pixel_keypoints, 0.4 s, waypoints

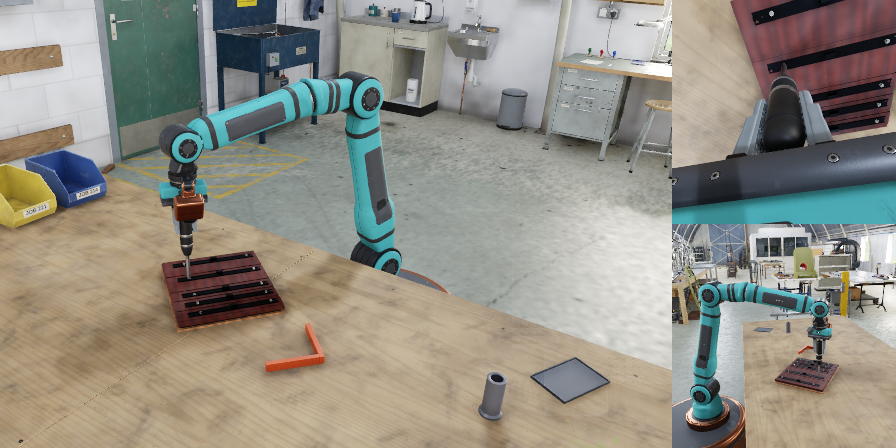R -386 9 1534, -5 91 42, 93 -11 35, 32. Base. Camera 858, 5 -90 -43

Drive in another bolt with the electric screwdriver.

R347444503346510507353508499
